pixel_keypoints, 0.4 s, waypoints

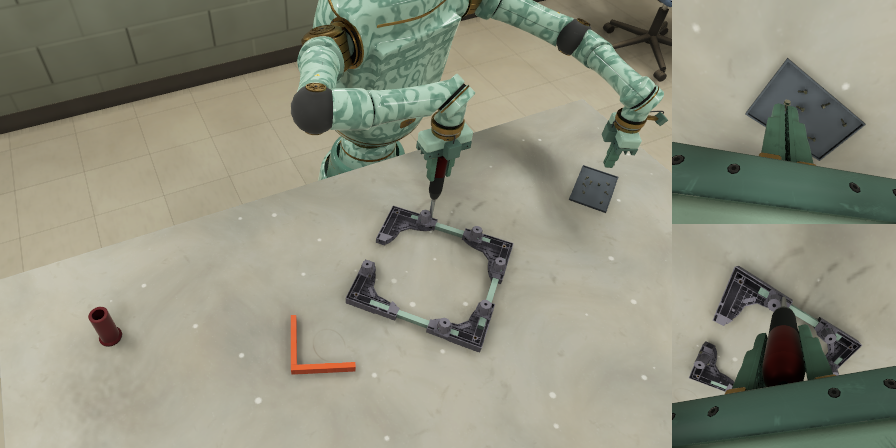R 236 -118 1312, 1 67 74, 93 -27 24, 32. L 720 -164 1504, 0 66 75, -8 75 -65, 2. Base. Camera 1086, 0 -66 -75

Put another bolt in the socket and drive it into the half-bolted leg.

R608361500597423503605420497 L788353500770408502769404499 B500500500
